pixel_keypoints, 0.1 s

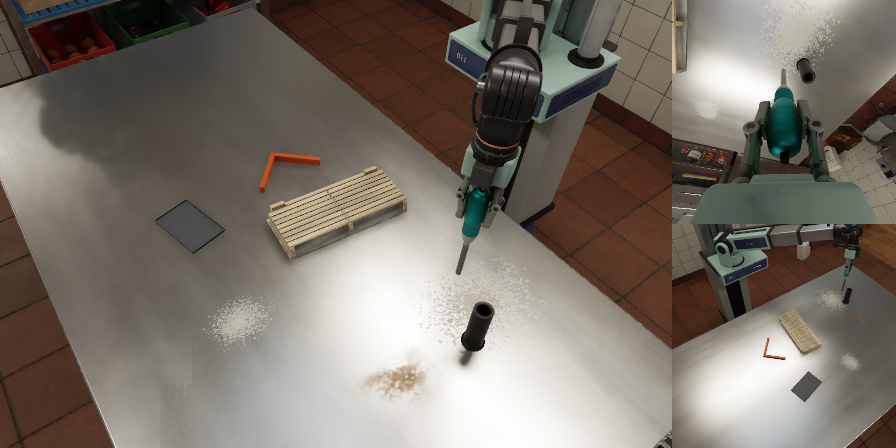R 232 -19 916, -3 70 71, 87 36 -32, 34. Base. Camera 987, 0 -66 -75

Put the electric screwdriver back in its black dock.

R681425466648505466675516472
